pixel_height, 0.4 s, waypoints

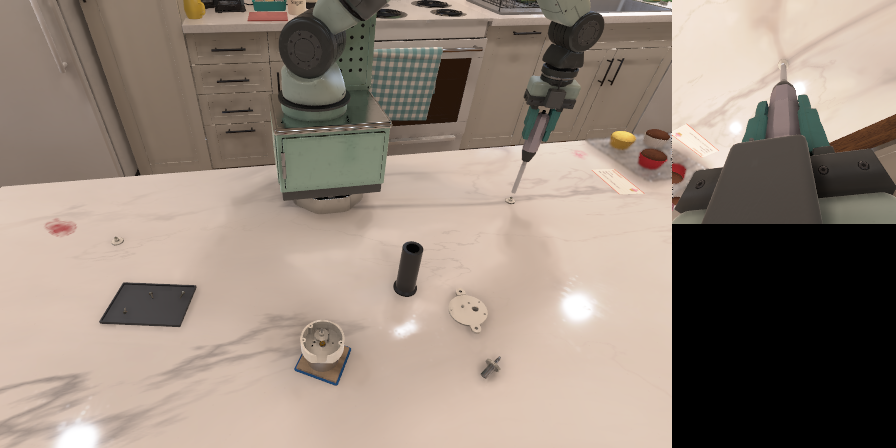R 477 397 831, 0 100 -1, -98 0 22, 32. Camera 596, 1 63 77, 100 -2 0

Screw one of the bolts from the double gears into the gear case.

R534133197501500500483
